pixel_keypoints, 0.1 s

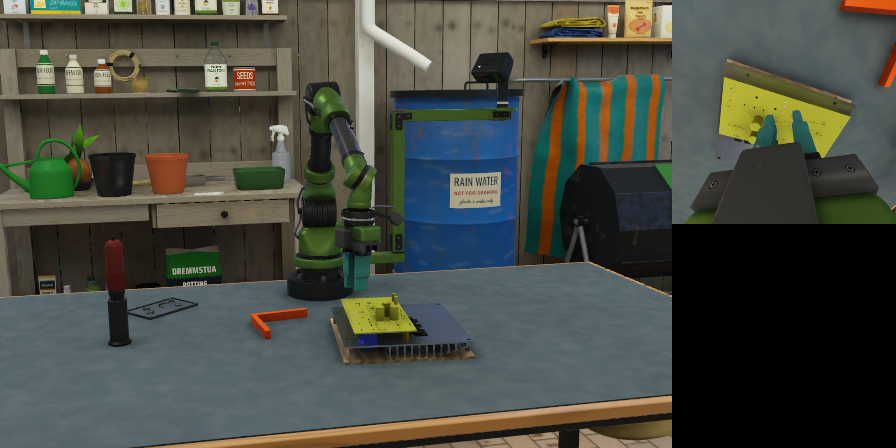R 41 121 1538, -3 99 14, -57 -14 81, 25. Camera 510, -1 -98 -17

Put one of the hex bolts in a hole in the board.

R504497503513586507498580505
